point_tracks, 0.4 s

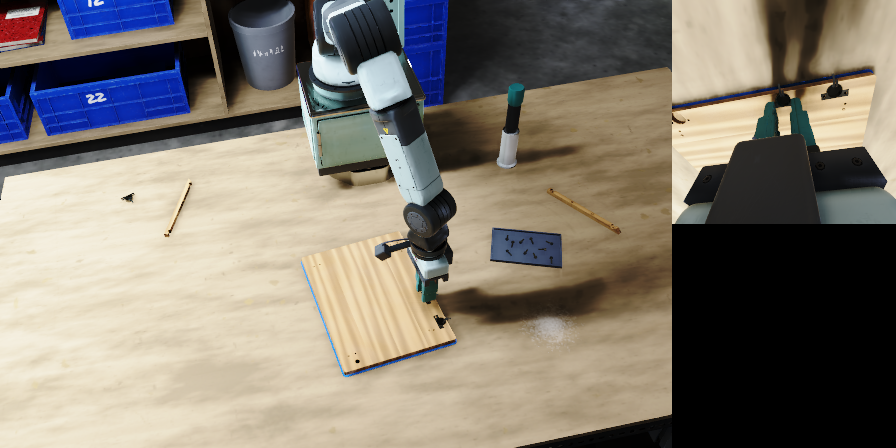R 181 133 1447, 6 70 71, 29 67 -68, 19. Camera 1173, -6 -70 -71
0: (427.0, 249.1, 1.361)
1: (421.6, 282.4, 1.460)
2: (428.8, 296.5, 1.433)

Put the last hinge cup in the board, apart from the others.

0: (391.8, 235.7, 1.352)
1: (390.6, 269.7, 1.451)
2: (393.4, 284.4, 1.424)
